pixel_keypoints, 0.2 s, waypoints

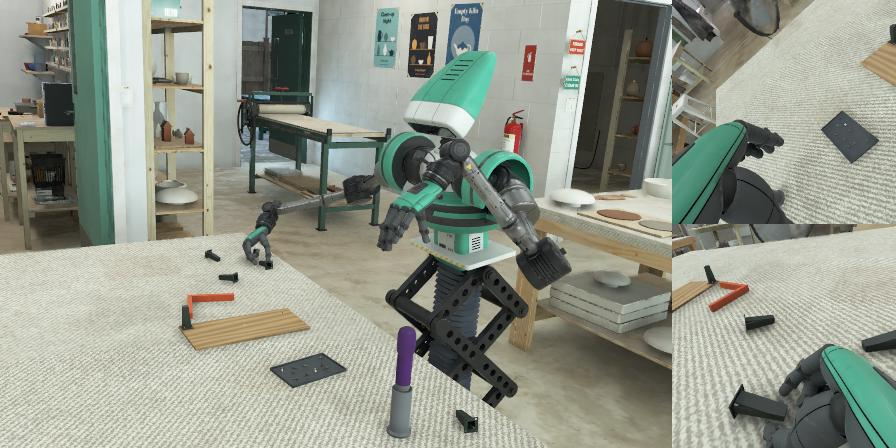R -257 126 2132, 34 85 -40, -85 9 -52, 19, tips 15 23 124, 15 71 125, 7 44 74, -10 40 66, -21 39 59. L 150 37 1360, -5 97 25, 87 -8 49, 96, tips 15 12 123, 21 -106 124, 4 -106 125, -13 -107 122, -28 -104 102. Base. Camera 686, 5 -97 -25

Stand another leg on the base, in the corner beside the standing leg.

R415509500t500500500i500500500m500500500r500500499l501500500 L571443500 B500500500
